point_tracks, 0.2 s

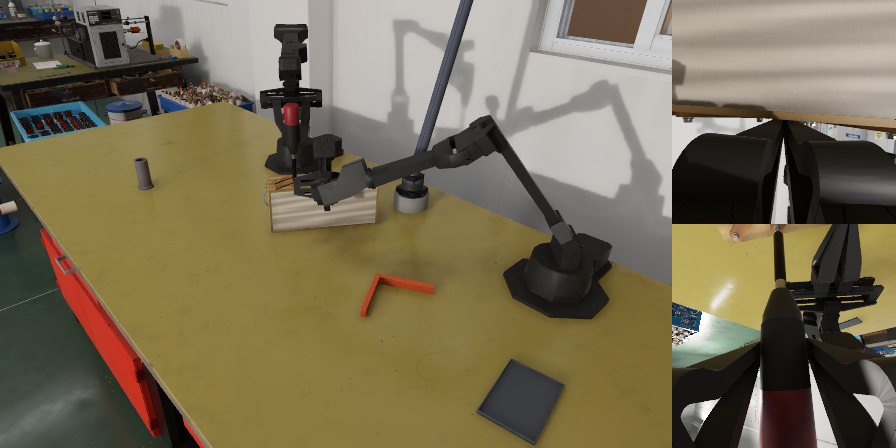R -104 -219 1150, 6 94 -33, 100 -4 7, 36. L -32 -109 1239, -7 -21 98, -100 3 -6, 0. Camera 664, 1 -86 -50
0: (290.1, 88.5, 1.189)
1: (279.8, 131.6, 1.148)
2: (303.2, 131.0, 1.151)
10: (324.8, 186.7, 1.122)
11: (318.8, 180.6, 1.239)
12: (326.6, 180.4, 1.240)

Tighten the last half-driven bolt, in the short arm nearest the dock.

0: (290.0, 87.5, 1.188)
1: (282.0, 130.7, 1.147)
2: (301.1, 130.1, 1.150)
